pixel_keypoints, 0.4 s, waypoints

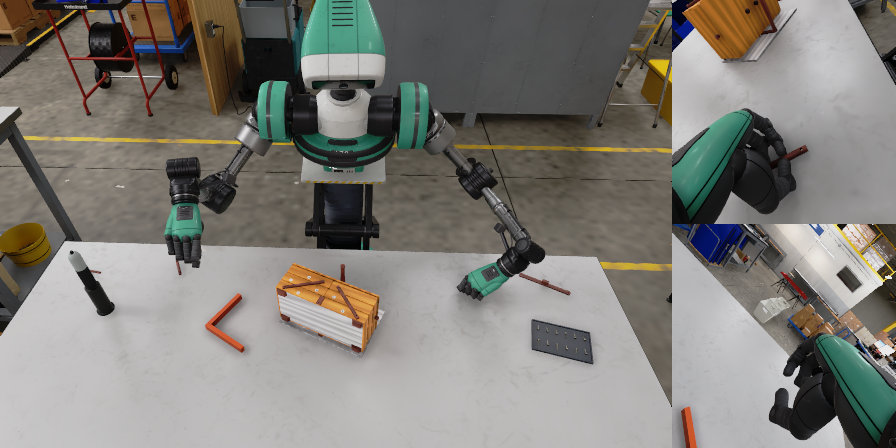R -314 91 1015, 0 93 38, 20 37 -91, 8, tips 17 31 106, 18 63 108, 7 43 74, -10 40 66, -22 39 59. L 396 197 1325, -6 58 81, 94 -25 24, 0, tips 18 -38 105, 19 -57 107, 6 -45 63, -10 -43 56, -22 -42 51. Base. Camera 1053, -1 -73 -69

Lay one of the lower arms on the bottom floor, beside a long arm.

R355484500362553503361563497t500500500i500500500m500500500r500500500l500500500 L651514407642547416632551414t500496499i500504498m500501501r500500500l501501501 B500500500
